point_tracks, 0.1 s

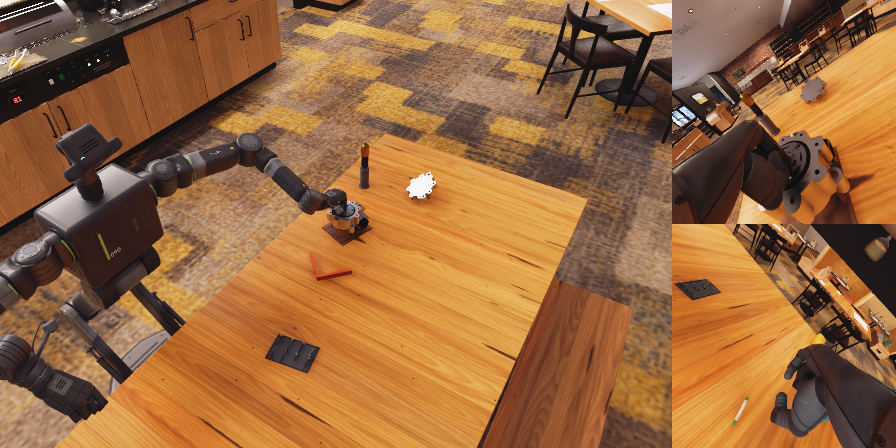R -566 421 1154, 2 74 67, 97 14 -18, 11, tips 17 29 106, 17 65 108, 6 44 74, -10 40 66, -21 39 60. L 30 -51 1938, 28 53 80, -50 79 -36, 0, tips 21 -44 81, 17 -48 125, 6 -43 74, -10 -40 66, -22 -39 59. Base. Camera 1383, -2 -74 -67
0: (68.5, 379.0, 1.074)
1: (82.1, 405.5, 1.157)
2: (94.0, 408.2, 1.152)
3: (0.017, 0.029, 0.106)
4: (0.017, 0.065, 0.108)
5: (0.006, 0.044, 0.074)
6: (-0.010, 0.040, 0.066)
7: (-0.021, 0.039, 0.060)
10: (334.0, 191.4, 1.842)
11: (341.4, 211.7, 1.934)
12: (344.0, 207.6, 1.942)
13: (0.021, -0.044, 0.081)
14: (0.017, -0.048, 0.125)
15: (0.006, -0.043, 0.074)
16: (-0.010, -0.040, 0.066)
17: (-0.022, -0.039, 0.059)
base: (0.000, 0.000, 0.000)

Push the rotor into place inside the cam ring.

0: (68.5, 379.1, 1.074)
1: (82.2, 405.5, 1.157)
2: (93.9, 408.2, 1.152)
7: (-0.021, 0.039, 0.059)
10: (334.0, 191.2, 1.843)
11: (341.4, 211.4, 1.935)
12: (344.0, 207.4, 1.942)
13: (0.021, -0.044, 0.080)
14: (0.017, -0.047, 0.125)
16: (-0.010, -0.040, 0.065)
